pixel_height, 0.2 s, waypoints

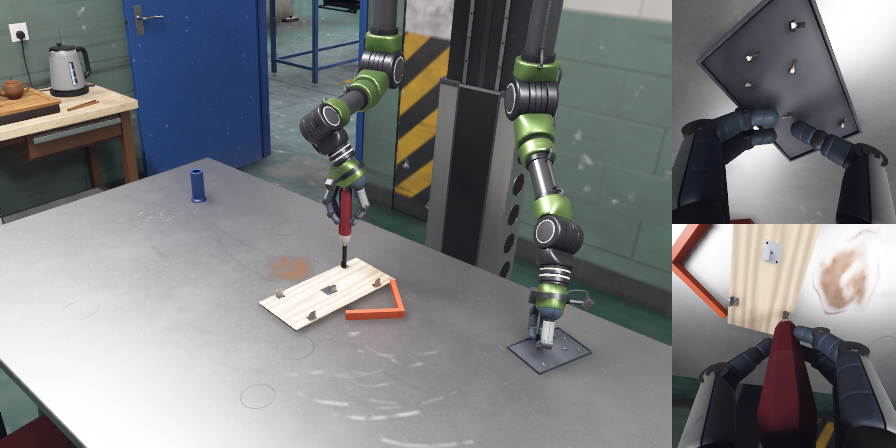R 36 684 1351, 0 100 0, -89 0 45, 19, tips 0 -18 144, 12 18 146, -12 18 145. L 438 828 1061, -6 100 0, -16 -1 -99, 12, tips 0 15 129, 12 -14 130, -12 -14 130. Base. Camera 836, 1 46 89, 100 -2 0

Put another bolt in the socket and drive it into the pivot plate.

R345219145500500500485t500520491i500483495m500486495 L536346000499497499501t500500500i500501500m500500500 B500500500
